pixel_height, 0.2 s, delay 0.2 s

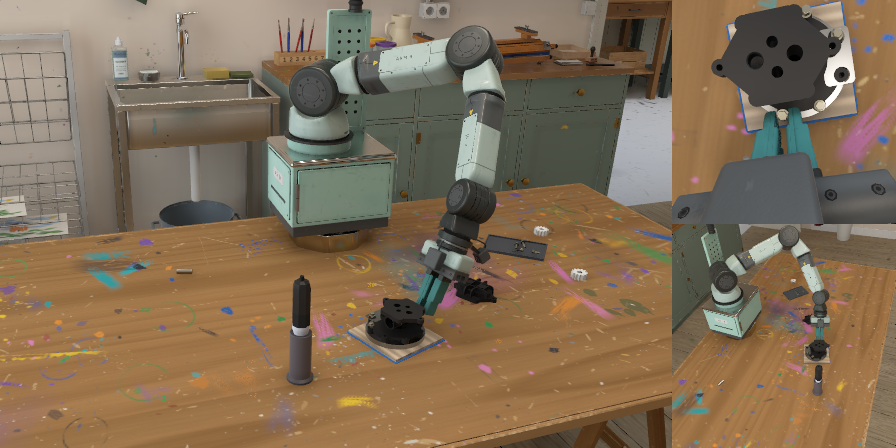R 201 721 1299, -35 90 -27, -64 -2 76, 11. Camera 775, 1 39 92, 100 -4 0

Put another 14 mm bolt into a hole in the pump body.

R424309047500500500489
